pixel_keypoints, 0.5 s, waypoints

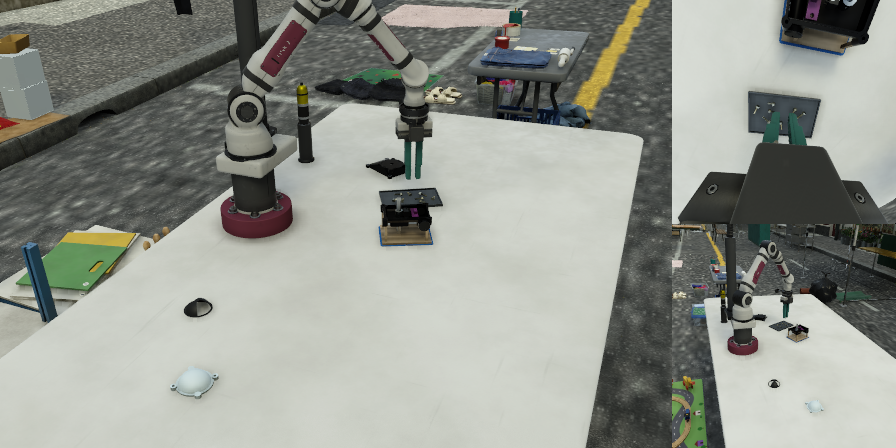R 187 -122 1670, 3 88 47, -100 7 -6, 12. Camera 1535, -4 -88 -47

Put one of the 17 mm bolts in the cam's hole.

R576359522582425523572430515
